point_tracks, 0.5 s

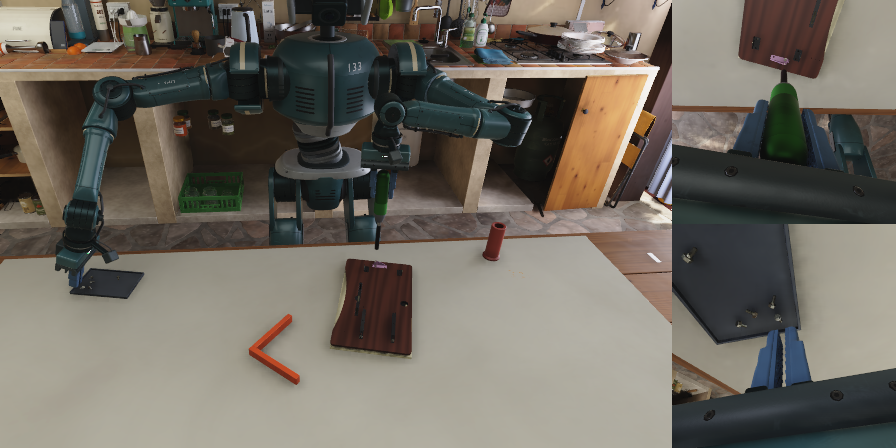R -646 140 1127, -37 77 52, -5 55 -84, 5. L 113 -78 1113, -3 83 55, -99 -8 8, 33. Base. Camera 1543, 2 -83 -55
0: (78.1, 243.3, 1.064)
1: (77.2, 276.0, 1.137)
2: (71.8, 282.6, 1.116)
10: (385.2, 145.9, 1.047)
11: (370.2, 190.5, 1.115)
12: (391.7, 192.1, 1.111)
base: (0.000, 0.000, 0.000)

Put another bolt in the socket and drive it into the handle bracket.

0: (85.0, 247.4, 1.074)
1: (79.2, 278.4, 1.144)
2: (73.7, 285.7, 1.121)
10: (385.2, 145.5, 1.047)
11: (376.9, 190.6, 1.114)
12: (385.1, 191.2, 1.112)
